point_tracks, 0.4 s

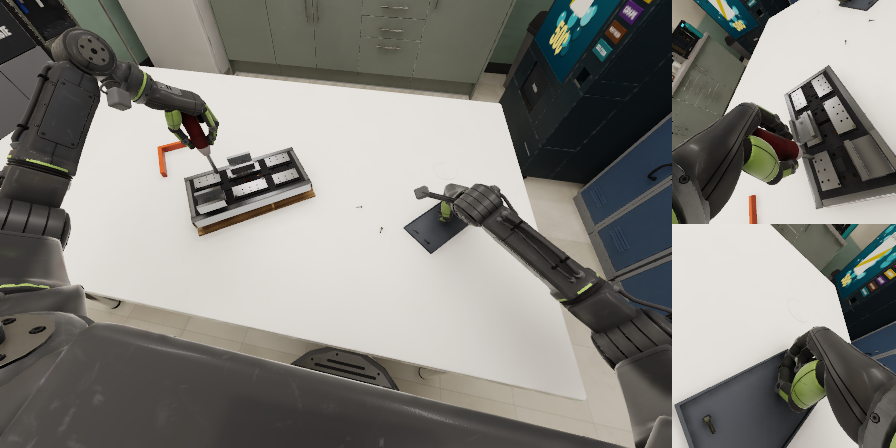R 289 -29 698, 2 50 87, 32 -82 46, 0, tips 18 40 105, 19 54 107, 7 44 66, -10 42 59, -21 40 54. L -317 -198 603, -3 55 83, -84 43 -32, 25, tips 15 -22 124, 23 -62 125, 7 -63 125, -11 -44 56, -22 -42 51. Base. Head 12 56. Camera 558, 0 -56 -83
0: (458.0, 185.2, 0.594)
1: (440.0, 215.5, 0.693)
2: (440.9, 209.7, 0.702)
3: (0.018, 0.040, 0.105)
4: (0.019, 0.054, 0.107)
5: (0.007, 0.044, 0.066)
6: (-0.010, 0.042, 0.059)
7: (-0.021, 0.040, 0.054)
10: (176.4, 89.0, 0.503)
11: (191.3, 142.5, 0.595)
12: (210.7, 136.2, 0.610)
13: (0.015, -0.022, 0.124)
14: (0.023, -0.062, 0.125)
15: (0.007, -0.063, 0.125)
16: (-0.011, -0.044, 0.056)
17: (-0.022, -0.042, 0.051)
base: (0.000, 0.000, 0.000)
head: (0.207, 0.971)

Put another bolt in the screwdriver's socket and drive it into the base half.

0: (460.6, 183.0, 0.586)
1: (442.2, 214.3, 0.685)
2: (443.2, 208.4, 0.694)
3: (0.018, 0.042, 0.105)
4: (0.019, 0.052, 0.106)
6: (-0.010, 0.041, 0.059)
10: (178.1, 92.4, 0.509)
11: (195.6, 143.9, 0.603)
12: (208.4, 139.8, 0.613)
13: (0.012, -0.051, 0.115)
14: (0.022, -0.049, 0.120)
15: (0.006, -0.051, 0.120)
16: (-0.010, -0.043, 0.056)
17: (-0.021, -0.041, 0.052)
